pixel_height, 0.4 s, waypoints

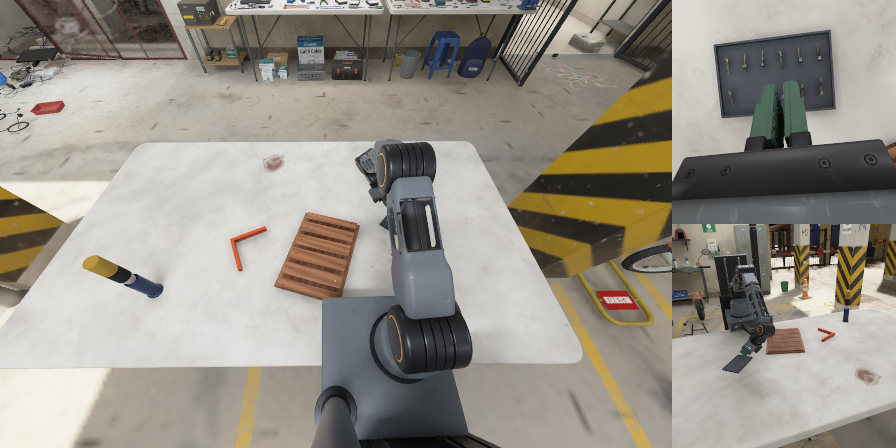R 212 662 521, 54 73 -43, -59 -4 -81, 6. Base. Camera 733, 0 83 55, 100 0 0

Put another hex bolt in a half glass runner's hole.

R379207085523487546494 B500500500
